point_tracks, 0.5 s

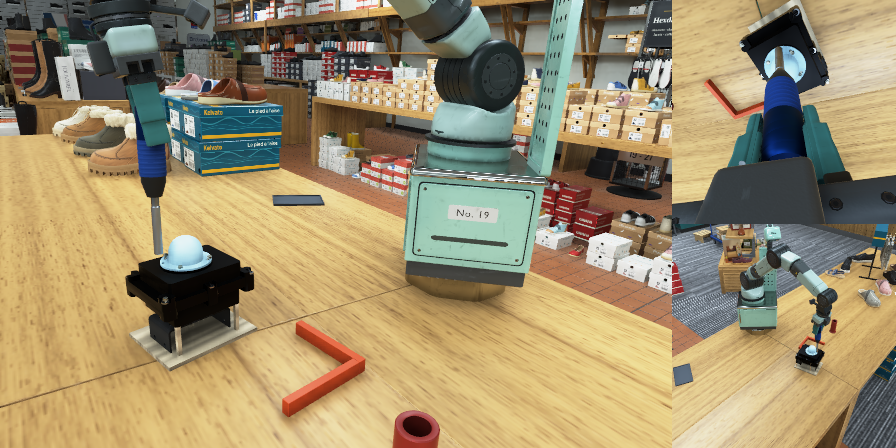R -232 -115 597, 15 93 33, -48 -23 85, 34. Camera 389, 4 -95 -32
0: (125.4, 32.4, 0.557)
1: (156.4, 134.2, 0.574)
2: (150.0, 131.6, 0.620)

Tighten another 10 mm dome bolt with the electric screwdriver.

0: (139.7, 39.1, 0.613)
1: (162.8, 130.3, 0.617)
2: (157.5, 132.6, 0.655)
